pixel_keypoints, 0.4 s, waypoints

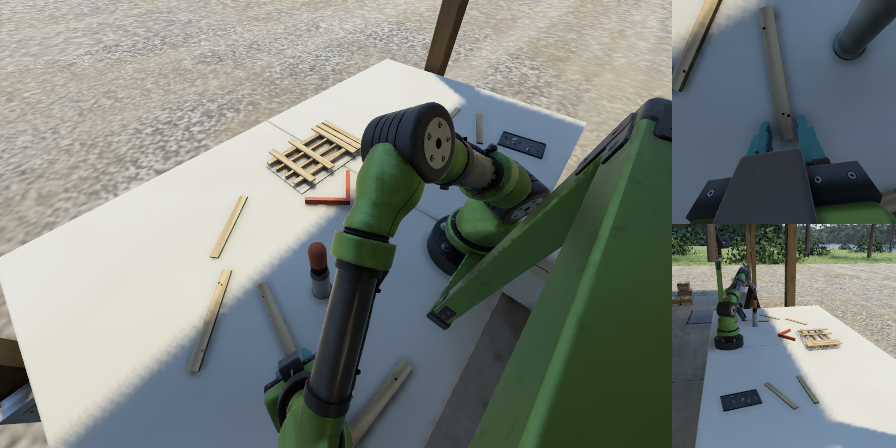R -75 260 443, -25 20 95, 86 -41 31, 38. Camera 1297, 0 -59 -80

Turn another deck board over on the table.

R469754524447723519474695518
